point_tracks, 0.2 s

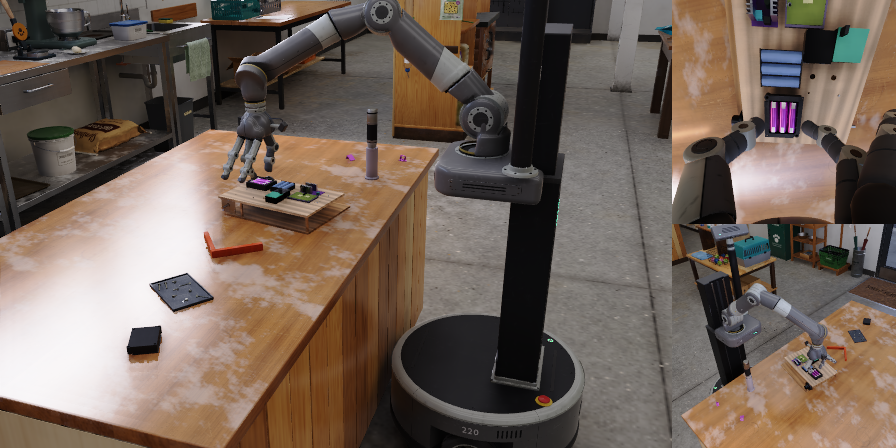R -225 -165 2019, 3 92 39, -52 35 -78, 50, tips 0 -38 176, 30 125 157, 0 35 178, -30 124 157. Base. Camera 751, -2 -92 -39
0: (256.3, 128.4, 1.972)
1: (266.5, 164.4, 2.046)
2: (252.2, 171.1, 1.992)
3: (0.000, -0.038, 0.176)
4: (0.030, 0.125, 0.157)
5: (0.000, 0.035, 0.178)
6: (-0.030, 0.124, 0.157)
base: (0.000, 0.000, 0.000)

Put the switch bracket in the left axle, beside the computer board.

0: (256.4, 130.0, 1.975)
1: (264.5, 166.9, 2.041)
2: (254.6, 171.6, 2.003)
3: (0.000, -0.026, 0.176)
4: (0.030, 0.124, 0.157)
5: (0.000, 0.023, 0.178)
